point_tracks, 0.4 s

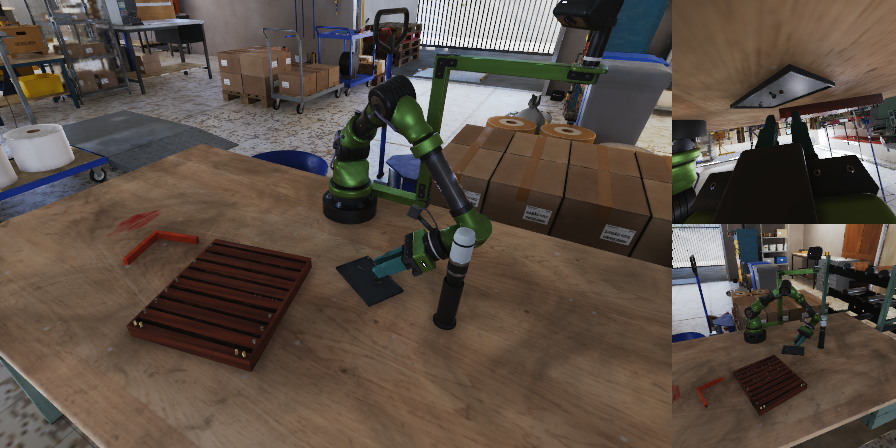R 103 98 831, -81 39 44, -19 54 -82, 22. Camera 586, 1 -84 -54
0: (427.9, 246.9, 0.778)
1: (380.6, 260.0, 0.848)
2: (378.9, 271.6, 0.814)

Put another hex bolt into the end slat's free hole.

0: (428.5, 247.1, 0.778)
1: (380.9, 262.1, 0.844)
2: (379.7, 270.4, 0.819)
